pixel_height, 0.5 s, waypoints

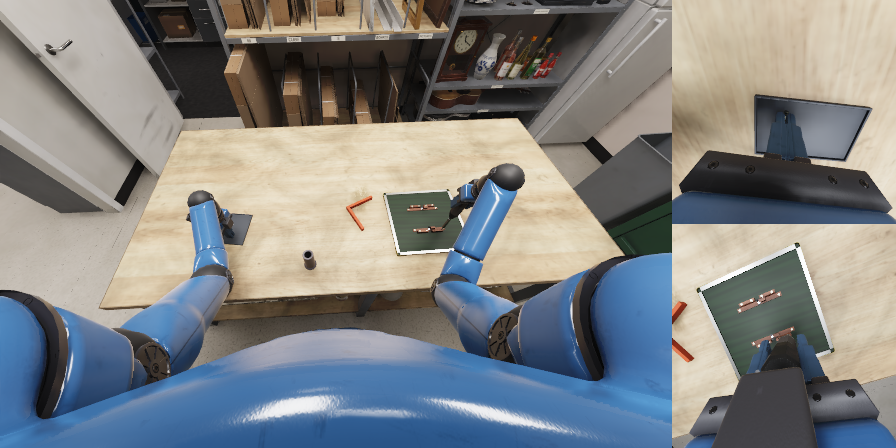R 435 634 465, 4 94 34, 99 0 -11, 37. L -439 814 443, 1 100 0, 16 0 99, 2. Base. Camera 829, 0 86 52, 100 0 0

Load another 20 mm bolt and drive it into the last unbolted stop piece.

R460203194500500500490 L229234014500500500498 B500500500
